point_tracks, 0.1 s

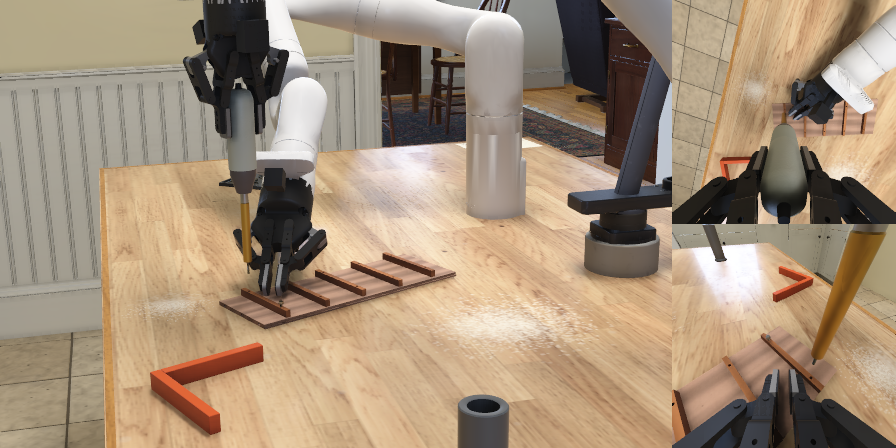R -81 69 1326, -9 77 -63, -99 -1 13, 10. L -118 -133 1248, 3 96 27, 84 -17 52, 36. Camera 450, -3 -96 -27
0: (284.2, 206.0, 1.402)
1: (284.6, 275.7, 1.324)
2: (262.0, 275.5, 1.328)
10: (234.0, 16.0, 1.216)
11: (259.1, 112.7, 1.263)
12: (219.0, 117.8, 1.234)

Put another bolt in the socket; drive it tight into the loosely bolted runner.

0: (284.3, 208.7, 1.403)
1: (284.5, 279.0, 1.326)
2: (264.1, 278.9, 1.329)
10: (233.7, 25.2, 1.223)
11: (254.8, 121.5, 1.267)
12: (221.9, 125.7, 1.243)
